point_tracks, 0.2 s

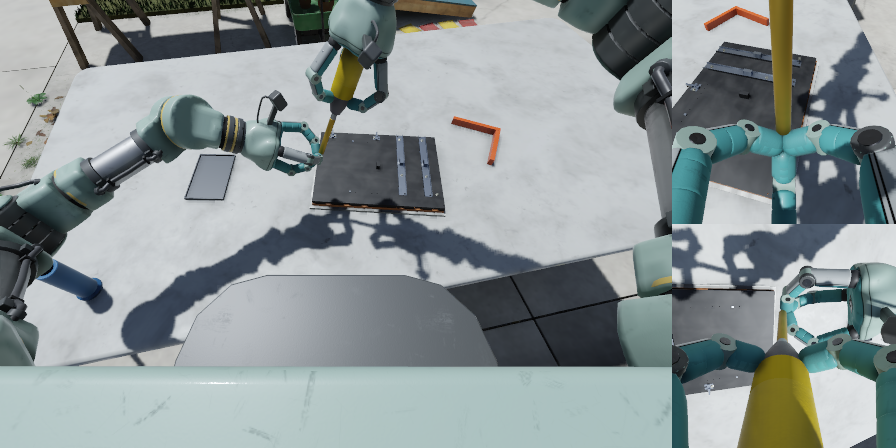R 3 -202 480, -30 56 77, -83 -55 8, 28, tips 0 -24 131, 18 10 132, -19 10 132. L -32 -131 575, 87 12 48, 39 45 -81, 0, tips 0 7 133, 6 -5 133, -7 -4 133. Base. Head 0 59. Camera 1343, 0 -52 -86
0: (364.8, 19.1, 0.387)
1: (349.3, 107.2, 0.478)
2: (324.9, 92.1, 0.482)
3: (0.000, -0.024, 0.131)
4: (0.018, 0.010, 0.132)
5: (-0.019, 0.010, 0.132)
10: (257.8, 140.7, 0.517)
11: (320.3, 157.7, 0.567)
12: (316.8, 155.0, 0.583)
13: (0.000, 0.007, 0.133)
14: (0.006, -0.005, 0.133)
15: (-0.007, -0.004, 0.133)
base: (0.000, 0.000, 0.000)
head: (0.001, 1.021)

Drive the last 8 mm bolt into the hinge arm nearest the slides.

0: (364.9, 18.6, 0.387)
1: (345.6, 104.5, 0.478)
2: (328.9, 94.2, 0.481)
3: (-0.001, -0.003, 0.116)
4: (-0.003, -0.002, 0.116)
5: (0.005, -0.008, 0.109)
10: (257.5, 141.2, 0.517)
11: (320.1, 158.1, 0.567)
12: (316.6, 155.4, 0.583)
13: (0.000, 0.003, 0.130)
14: (0.001, 0.001, 0.128)
15: (-0.001, -0.001, 0.129)
head: (0.002, 1.021)
